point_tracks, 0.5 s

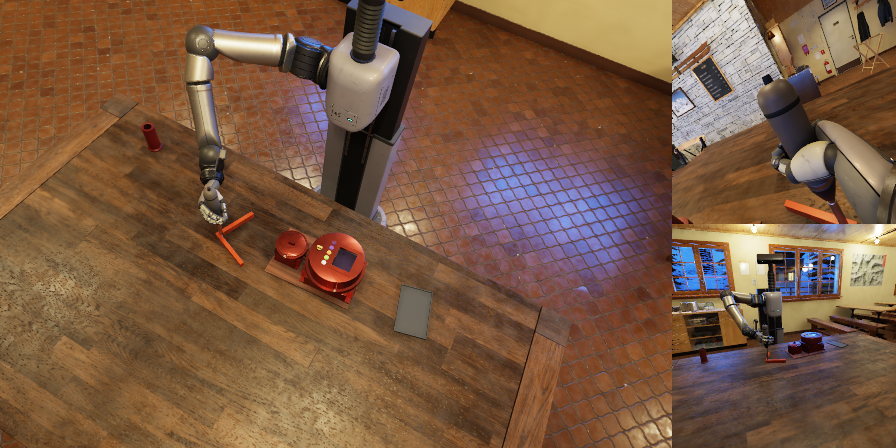R -303 -17 1157, 68 73 -10, -69 59 -42, 0, tips 13 38 102, 17 46 104, 3 46 103, -10 45 101. Base. Camera 1168, 10 -51 -85
0: (194.7, 184.7, 1.169)
1: (226.3, 214.4, 1.161)
2: (220.3, 218.7, 1.153)
3: (0.013, 0.038, 0.102)
4: (0.017, 0.046, 0.104)
5: (0.003, 0.046, 0.103)
6: (-0.010, 0.045, 0.101)
base: (0.000, 0.000, 0.000)

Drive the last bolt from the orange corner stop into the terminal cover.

0: (194.5, 182.6, 1.162)
1: (226.1, 212.5, 1.154)
2: (220.2, 216.8, 1.146)
3: (0.016, 0.044, 0.100)
4: (0.017, 0.040, 0.102)
5: (0.003, 0.046, 0.104)
